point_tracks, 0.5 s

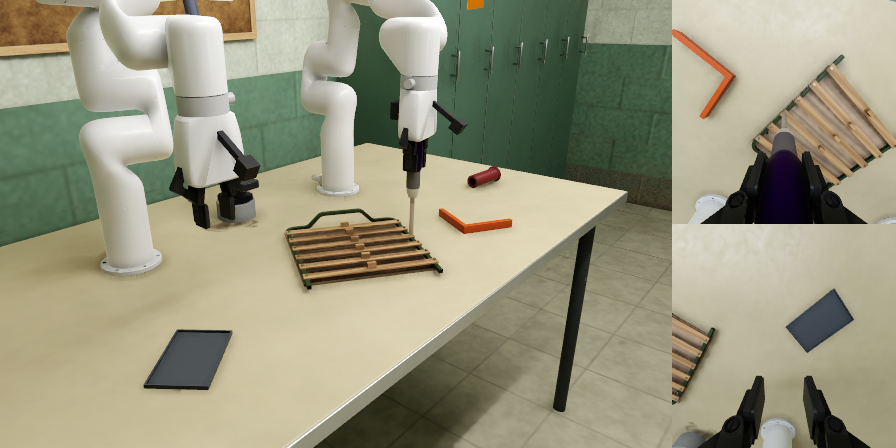R -191 -25 865, 2 93 37, -68 28 -68, 40. L 171 -143 1194, 0 92 38, -54 32 -78, 36. Camera 512, -2 -93 -37
0: (205.0, 131.7, 0.820)
1: (228.7, 202.3, 0.885)
2: (197.1, 212.4, 0.844)
10: (416.7, 101.6, 1.148)
11: (408.1, 160.3, 1.172)
12: (419.1, 154.4, 1.216)

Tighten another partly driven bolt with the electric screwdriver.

0: (205.0, 131.6, 0.820)
1: (228.7, 202.2, 0.885)
2: (197.1, 212.3, 0.844)
10: (417.1, 104.4, 1.150)
11: (412.2, 161.0, 1.188)
12: (416.2, 158.8, 1.203)
